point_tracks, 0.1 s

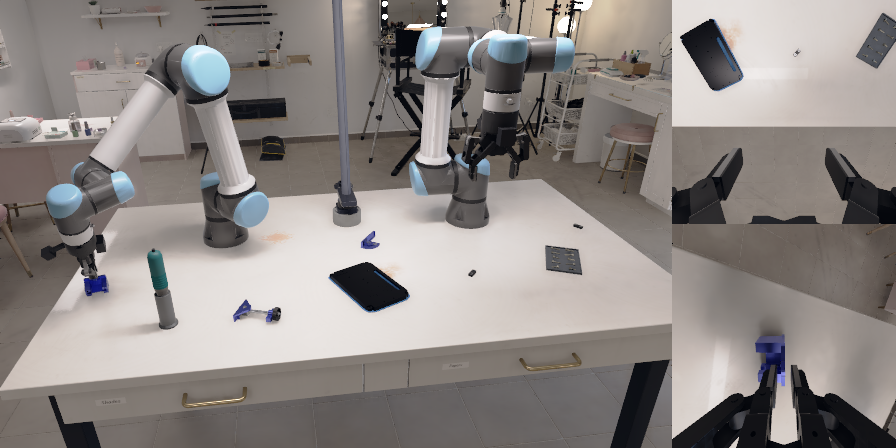R -671 125 1400, -12 66 74, -33 -73 60, 15. L 357 -113 1159, 2 90 43, 99 -7 10, 85. Camera 785, -3 -90 -44
0: (79.8, 240.9, 1.311)
1: (91.0, 273.7, 1.390)
2: (90.5, 263.6, 1.411)
10: (498.2, 121.3, 1.107)
11: (514.4, 172.0, 1.164)
12: (469.8, 174.9, 1.154)

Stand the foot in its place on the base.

0: (81.0, 243.3, 1.319)
1: (92.0, 275.8, 1.397)
2: (91.4, 265.7, 1.418)
10: (498.2, 121.3, 1.107)
11: (514.4, 172.0, 1.164)
12: (469.7, 174.9, 1.154)
